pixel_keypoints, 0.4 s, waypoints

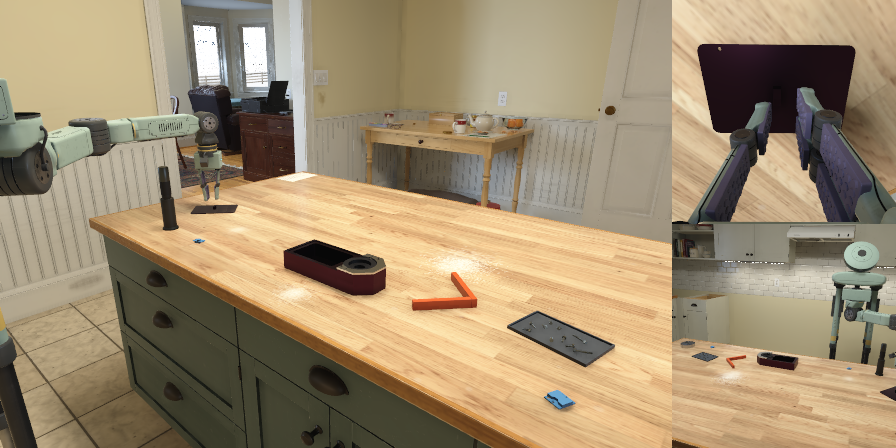R -432 -103 1596, 1 95 32, -100 3 -7, 22. Base. Camera 1222, -1 -95 -32

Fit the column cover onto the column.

R374411502384462502372463502 B500500500
